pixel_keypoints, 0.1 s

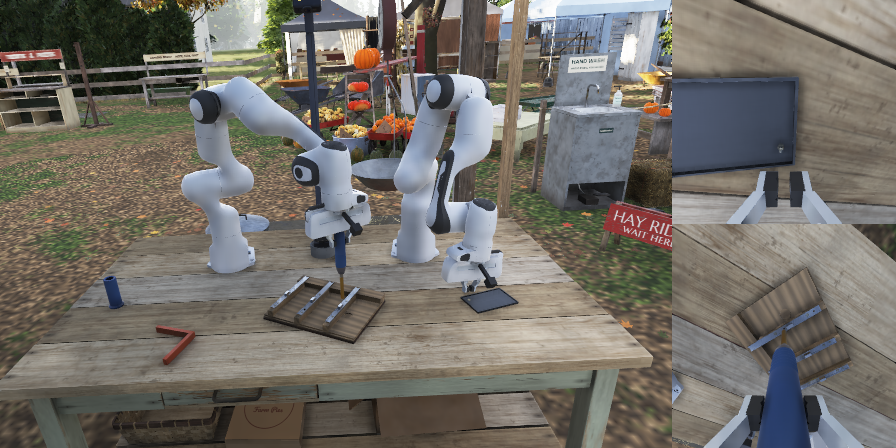R 11 49 1316, 6 93 37, -86 24 -45, 32. L 422 202 1435, -6 94 34, -95 5 -31, 9. Camera 798, -5 -92 -38

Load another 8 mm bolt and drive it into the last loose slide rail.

R500465500505522494500524505 L637542500626595499636593501
